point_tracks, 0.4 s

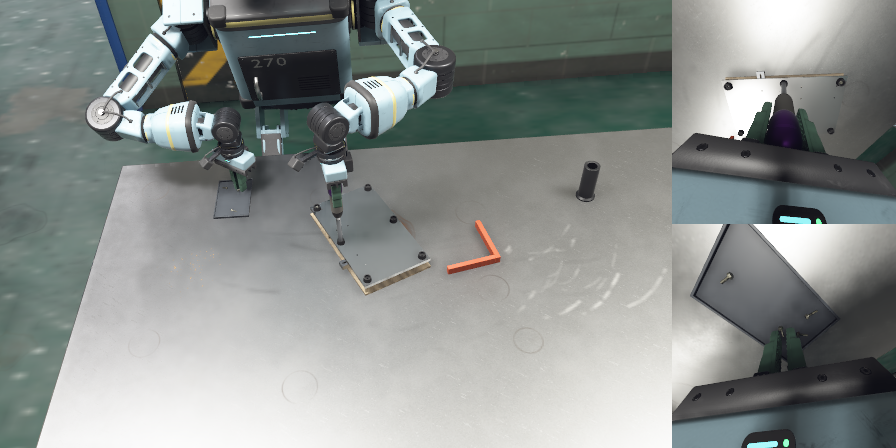R -266 -107 1929, 7 70 71, -82 -36 44, 9. L -1 -64 1614, 7 71 70, -19 -68 71, 34. Base. Camera 1287, -8 -70 -71
0: (231.6, 150.9, 1.844)
1: (243.3, 186.1, 1.923)
2: (235.3, 182.6, 1.936)
10: (330.3, 155.3, 1.530)
11: (332.3, 187.8, 1.633)
12: (336.6, 203.1, 1.595)
base: (0.000, 0.000, 0.000)

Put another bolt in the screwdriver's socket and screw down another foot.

0: (231.7, 151.0, 1.844)
1: (243.3, 186.3, 1.922)
2: (235.4, 182.8, 1.935)
10: (330.5, 157.2, 1.533)
11: (333.8, 194.1, 1.625)
12: (335.4, 199.8, 1.611)
